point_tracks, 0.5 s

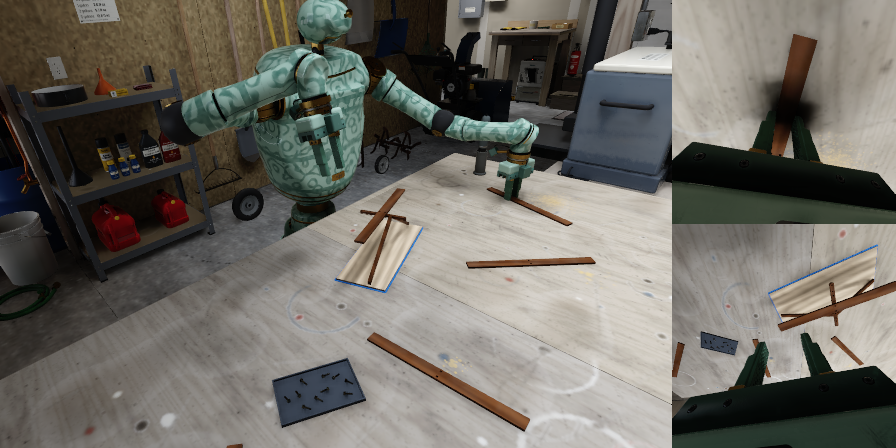R -8 -129 892, 25 91 33, 58 -41 70, 46. L 582 -95 1311, 6 87 49, 90 -26 36, 23. Base. Camera 601, -6 -87 -48
0: (317.3, 112.7, 0.853)
1: (322.7, 170.7, 0.869)
2: (340.0, 161.5, 0.915)
10: (516.3, 160.0, 1.253)
11: (515.1, 192.8, 1.319)
12: (505.6, 195.9, 1.304)
base: (0.000, 0.000, 0.000)

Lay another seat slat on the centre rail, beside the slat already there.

10: (513.2, 147.3, 1.229)
11: (512.4, 182.3, 1.289)
12: (504.3, 184.3, 1.279)
